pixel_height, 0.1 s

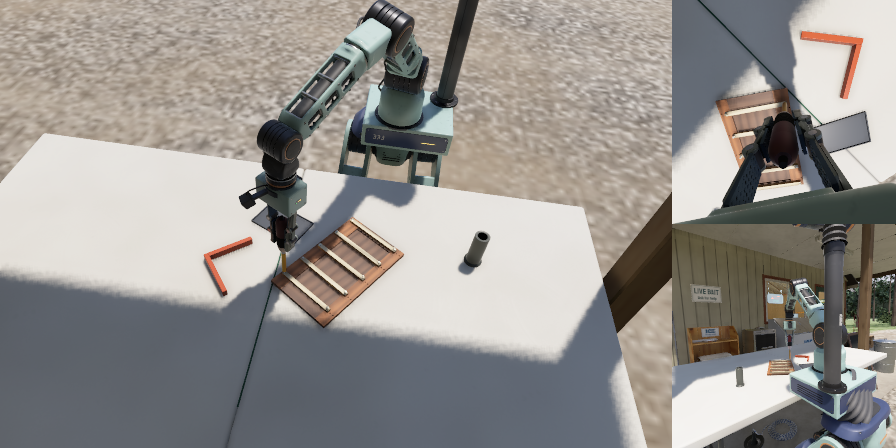R -80 876 726, -1 100 -2, -78 0 62, 30. Base. Camera 1035, 4 75 66, 100 -5 0

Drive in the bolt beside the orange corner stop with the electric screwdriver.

R282237157500500500471 B500500500
